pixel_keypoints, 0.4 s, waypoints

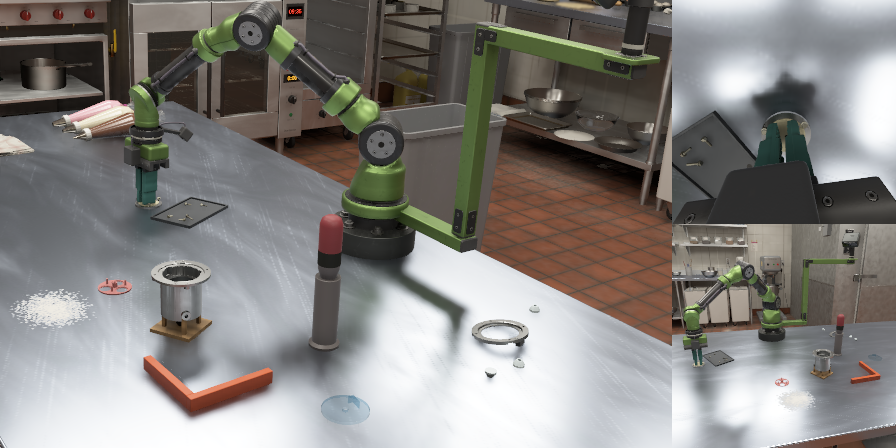R -402 -57 1843, -8 94 34, -70 -30 65, 9. Camera 657, 6 -93 -36

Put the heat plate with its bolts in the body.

R311378500316462499306456502
